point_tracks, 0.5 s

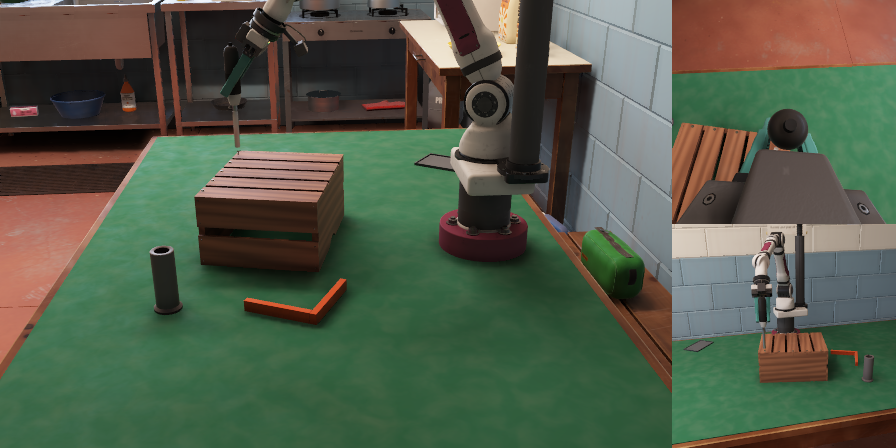R -220 -280 1550, -55 74 39, 12 -38 91, 31. Camera 1376, -2 -92 -39
0: (257.7, 38.4, 1.504)
1: (224.9, 90.0, 1.527)
2: (231.2, 84.5, 1.574)

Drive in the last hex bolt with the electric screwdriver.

0: (258.2, 43.1, 1.505)
1: (227.4, 92.8, 1.543)
2: (229.9, 90.6, 1.561)
